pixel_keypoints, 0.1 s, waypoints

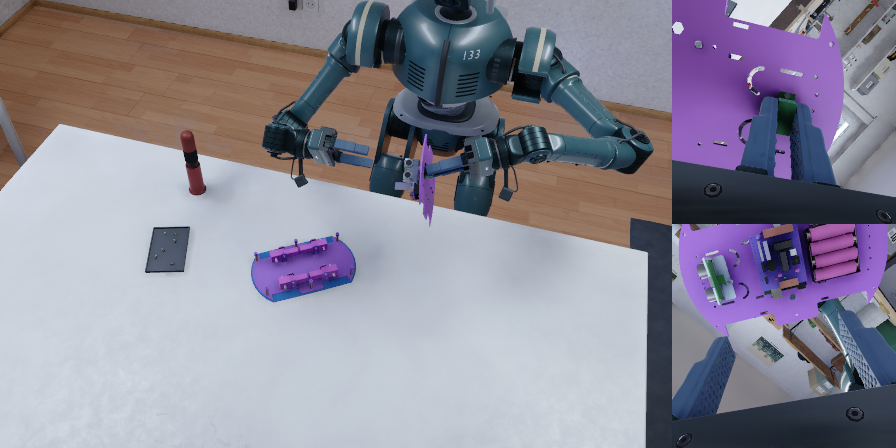R 65 -150 1554, 96 22 -19, 14 23 96, 80. L 200 -110 1445, -96 24 17, -23 -23 -94, 11. Base. Camera 1378, 0 -67 -74

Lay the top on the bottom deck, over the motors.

R477382500526387500530409500 L643389509585399510586404502 B500500500
